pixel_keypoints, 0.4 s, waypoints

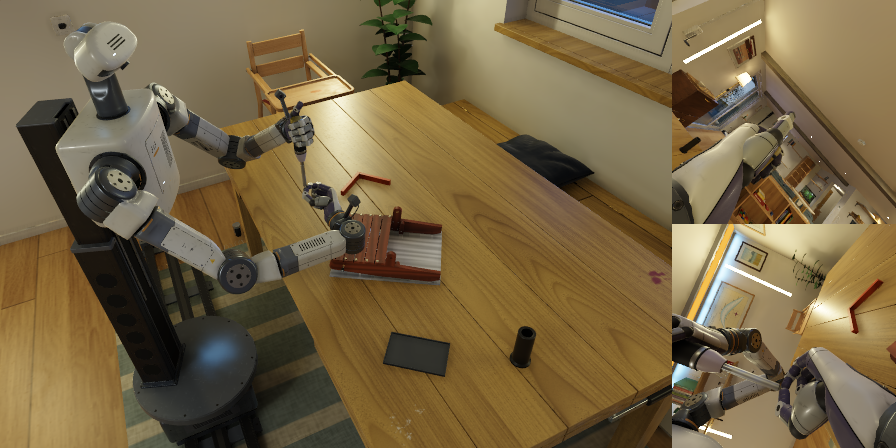R -96 -102 1454, -92 -37 15, 34 -53 78, 0, tips 18 41 106, 19 53 107, 7 45 63, -10 43 56, -22 42 51. L -131 -234 1288, -42 40 -82, -86 11 49, 0, tips 69 -93 80, 22 -48 85, 5 -41 79, -11 -41 78, -29 -44 74. Base. Camera 1037, -7 -77 -63

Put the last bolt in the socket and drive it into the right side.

R501473491464447501467443500t502512493i503487491r499499499l500500500 L470345500445363500451361500t496498500i500501498m500499495r500500497l500500499 B500500500
